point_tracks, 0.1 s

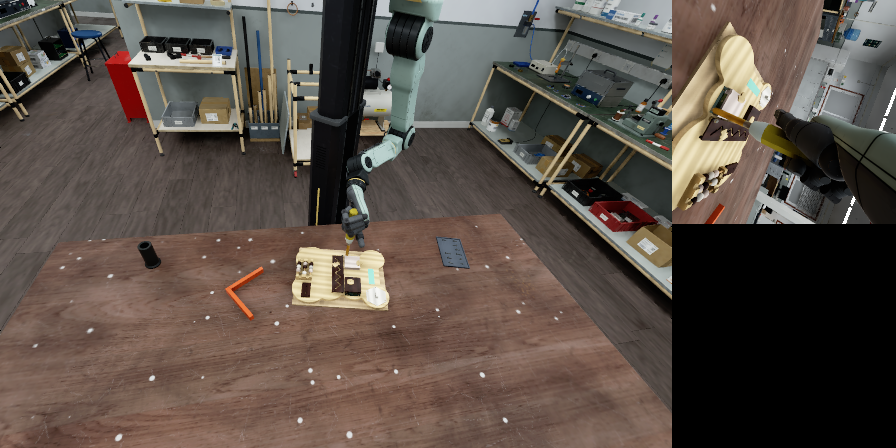R 2 35 948, -72 66 -23, 68 60 -42, 0, tips 80 115 95, 28 41 86, 7 39 69, -16 37 60. Base. Camera 1592, 9 -73 -68
0: (362.5, 209.4, 0.975)
1: (333.4, 232.5, 0.952)
2: (337.8, 236.4, 0.944)
3: (0.080, 0.115, 0.095)
4: (0.028, 0.041, 0.086)
5: (0.007, 0.039, 0.069)
6: (-0.016, 0.037, 0.060)
base: (0.000, 0.000, 0.000)

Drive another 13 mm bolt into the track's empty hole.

0: (362.1, 209.7, 0.977)
1: (333.0, 232.8, 0.954)
2: (337.4, 236.8, 0.946)
3: (0.079, 0.114, 0.096)
4: (0.029, 0.041, 0.083)
5: (0.006, 0.042, 0.068)
6: (-0.016, 0.042, 0.058)
